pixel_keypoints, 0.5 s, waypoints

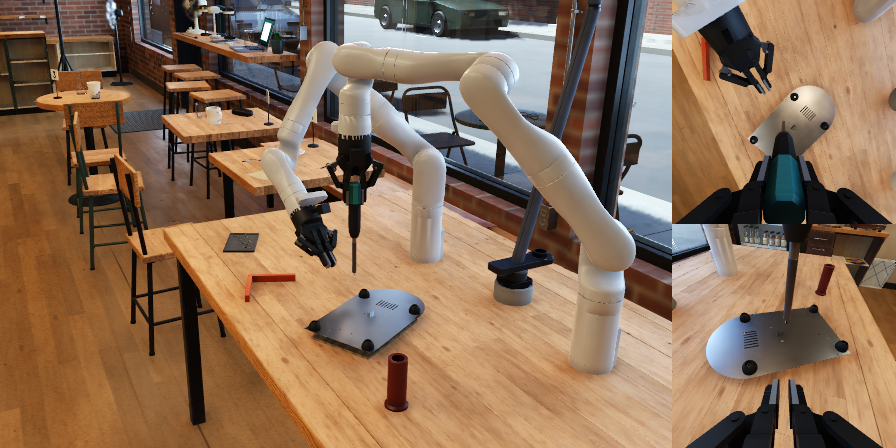R -22 87 1753, 45 81 -37, -79 15 -60, 10. L 43 -69 1599, 1 94 35, 99 -5 12, 27. Camera 1576, 0 -94 -35

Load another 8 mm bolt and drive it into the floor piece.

R451467540470528556459530552 L517384484525460484509461485
